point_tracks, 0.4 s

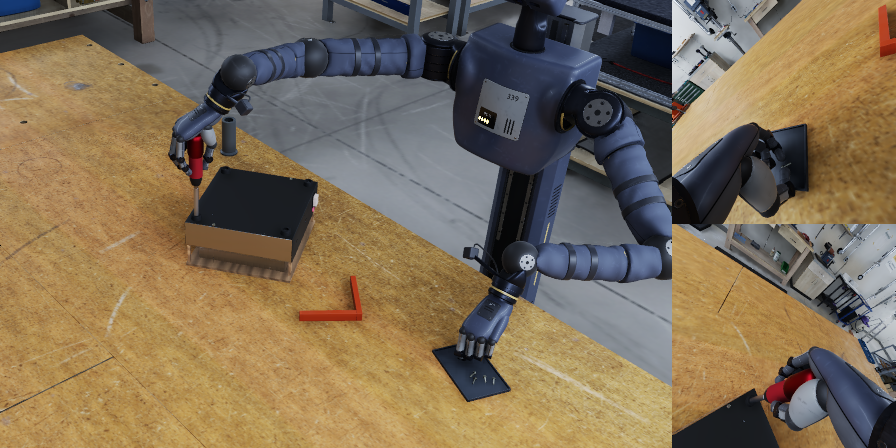R -298 -122 1799, -4 82 58, -93 18 -33, 21, tips 14 27 124, 24 63 125, 6 62 125, -10 43 56, -22 42 51. L 271 266 1721, -7 83 55, 65 -38 66, 2, tips 17 -35 106, 18 -60 108, 6 -43 74, -10 -40 66, -21 -39 60. Base. Camera 1152, 6 -83 -55
0: (190.9, 114.7, 1.730)
1: (203.4, 163.7, 1.806)
2: (184.3, 166.8, 1.792)
3: (0.014, 0.027, 0.124)
4: (0.024, 0.063, 0.125)
5: (0.006, 0.062, 0.125)
6: (-0.010, 0.043, 0.056)
7: (-0.022, 0.042, 0.051)
10: (478.5, 308.5, 1.655)
11: (472.0, 352.0, 1.728)
12: (466.0, 357.3, 1.713)
13: (0.017, -0.035, 0.106)
14: (0.018, -0.060, 0.108)
15: (0.006, -0.043, 0.074)
16: (-0.010, -0.040, 0.066)
17: (-0.021, -0.039, 0.060)
base: (0.000, 0.000, 0.000)

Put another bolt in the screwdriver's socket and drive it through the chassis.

0: (190.6, 117.8, 1.734)
1: (199.7, 167.1, 1.808)
2: (188.2, 169.0, 1.800)
3: (0.020, 0.053, 0.115)
4: (0.021, 0.048, 0.119)
5: (0.006, 0.054, 0.122)
6: (-0.010, 0.042, 0.056)
7: (-0.021, 0.041, 0.052)
10: (477.9, 310.7, 1.658)
11: (471.5, 354.1, 1.731)
12: (465.4, 359.4, 1.717)
15: (0.006, -0.043, 0.075)
